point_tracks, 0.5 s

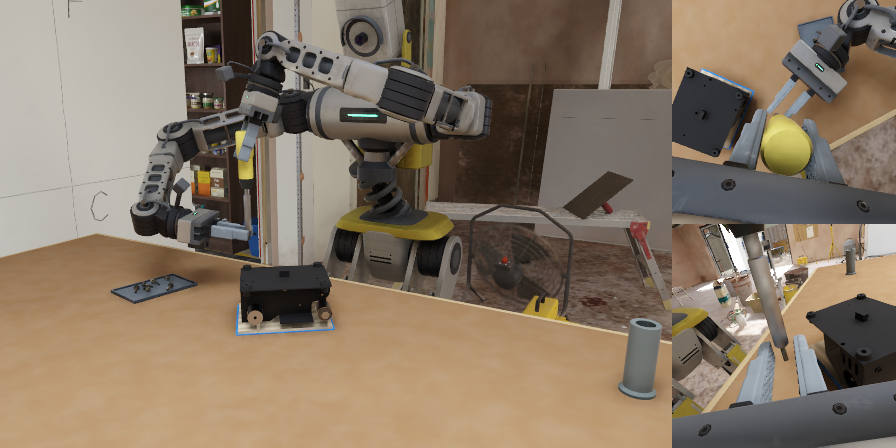R -186 19 1176, 98 15 -11, -14 23 -96, 20. L -184 -138 1136, -33 94 11, -34 -22 91, 34. Base. Camera 418, 0 -97 -23
0: (187.1, 223.3, 1.189)
1: (246.3, 229.8, 1.195)
2: (240.5, 234.7, 1.157)
10: (260.2, 93.8, 1.123)
11: (238.6, 151.2, 1.160)
12: (243.8, 154.2, 1.111)
base: (0.000, 0.000, 0.000)

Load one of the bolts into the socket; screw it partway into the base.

0: (163.7, 204.5, 1.187)
1: (219.7, 226.6, 1.210)
2: (212.8, 235.0, 1.174)
10: (269.7, 94.7, 1.090)
11: (247.4, 153.9, 1.123)
12: (252.1, 156.5, 1.083)
